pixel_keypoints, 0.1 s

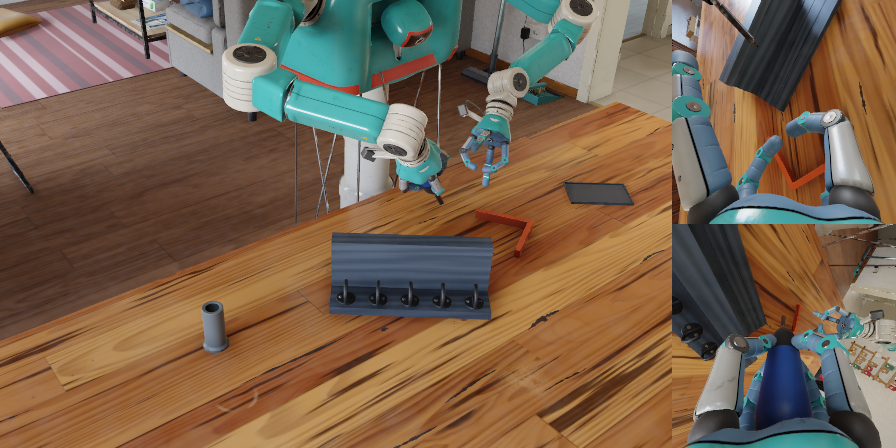R 172 -85 1423, 30 31 90, 79 -61 -6, 28, tips 0 -20 123, 20 0 123, 0 21 123, -22 0 122. L 309 -114 1644, -34 92 -21, -89 -24 38, 10, tips 0 12 111, 96 0 108, 0 -12 111, -93 0 111. Base. Camera 1702, 0 -84 -54

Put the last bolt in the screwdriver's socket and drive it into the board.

R561373485566438478577418485t501532478i459497465m502458466r540497468 L667332511646405518657408520t500500500i500500500m500500500r497500497 B500500500
